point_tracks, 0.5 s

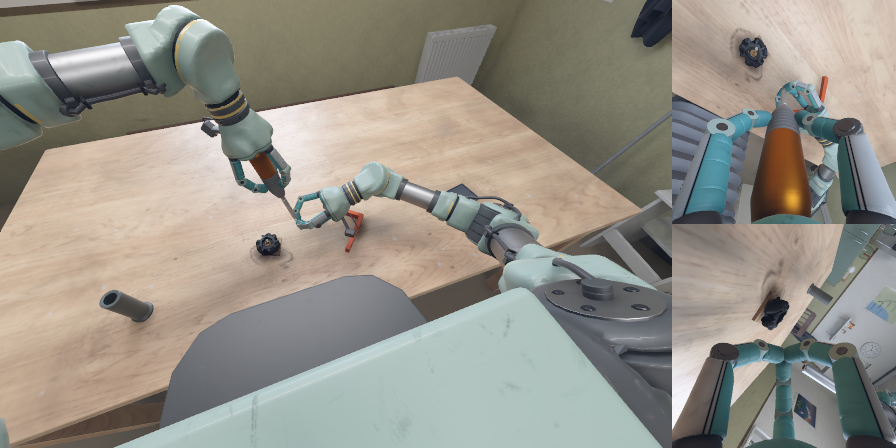R -104 -3 633, -88 46 13, -35 -43 -83, 0, tips 0 -7 133, 7 4 132, -7 3 132. L -133 -92 501, 21 55 81, -8 -81 58, 29, tips 0 22 146, 20 -13 146, -19 -10 145. Base. Camera 1354, 0 -57 -82
0: (335.5, 200.6, 0.617)
1: (297.6, 223.4, 0.641)
2: (294.0, 220.1, 0.624)
3: (0.000, -0.007, 0.133)
4: (0.007, 0.004, 0.132)
5: (-0.007, 0.003, 0.132)
10: (242.0, 130.0, 0.405)
11: (272.7, 171.4, 0.516)
12: (270.9, 187.8, 0.487)
13: (0.000, 0.022, 0.146)
14: (0.020, -0.013, 0.146)
15: (-0.019, -0.010, 0.145)
base: (0.000, 0.000, 0.000)

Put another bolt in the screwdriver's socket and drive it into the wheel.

0: (335.4, 198.4, 0.608)
1: (297.0, 221.6, 0.632)
2: (293.3, 218.2, 0.615)
3: (0.000, -0.004, 0.131)
4: (0.002, 0.001, 0.129)
5: (-0.002, 0.001, 0.130)
10: (243.9, 125.6, 0.409)
11: (272.5, 171.8, 0.514)
12: (272.1, 182.5, 0.493)
13: (0.000, -0.003, 0.133)
14: (-0.009, 0.008, 0.123)
15: (0.008, 0.005, 0.128)
